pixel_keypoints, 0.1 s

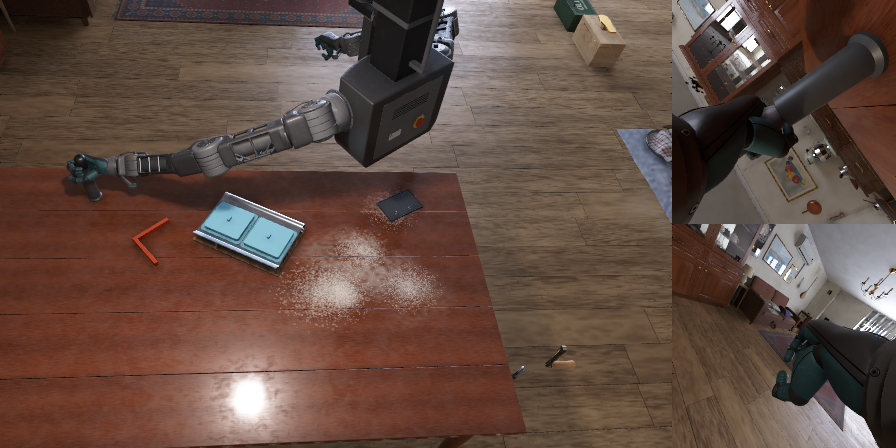R -65 -733 2129, -34 27 90, -55 -83 4, 8, tips 18 30 106, 18 64 108, 7 43 74, -10 40 66. L -876 -147 1616, -72 52 -46, 69 62 -38, 0, tips 35 -60 105, 20 -36 75, 5 -36 75, -9 -33 71. Base. Camera 1419, 8 -59 -80

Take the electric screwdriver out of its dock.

R493219500t500500500i500500500m500500500r500500499 L267404501234433501231427501t500498499i501492484m500494484r499493483
